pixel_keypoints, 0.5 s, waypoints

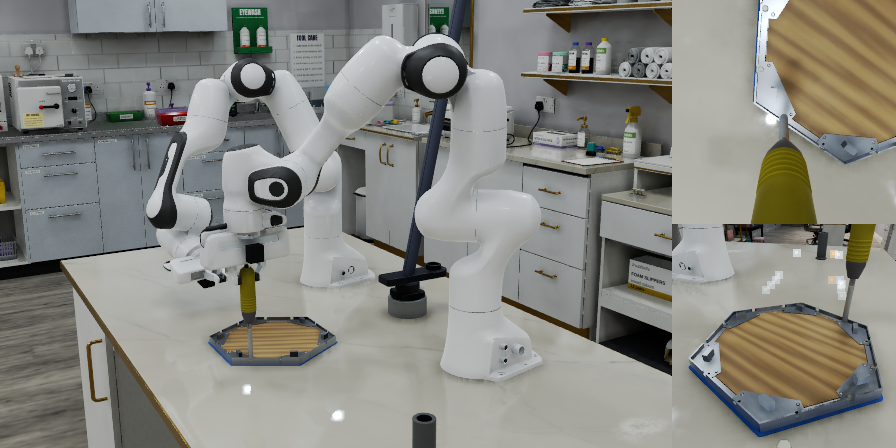R -295 138 2039, 62 41 -66, -77 16 -62, 2. L -192 115 1720, 1 97 24, 83 -14 54, 34. Camera 707, -2 -97 -23

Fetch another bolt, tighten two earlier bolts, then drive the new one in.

R361548500387578499382580501 L409497500420574499400580501
